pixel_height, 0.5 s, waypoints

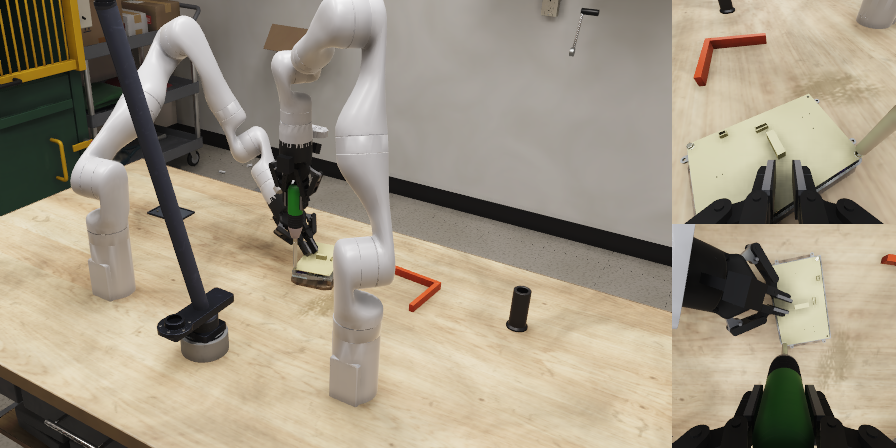R -78 690 1507, -1 100 2, 87 2 -49, 36. L -51 857 1585, 52 66 -55, -73 1 -68, 14. Camera 917, 1 45 89, 100 -2 0

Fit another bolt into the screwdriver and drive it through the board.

R295181266500500500490 L306242064500500501500
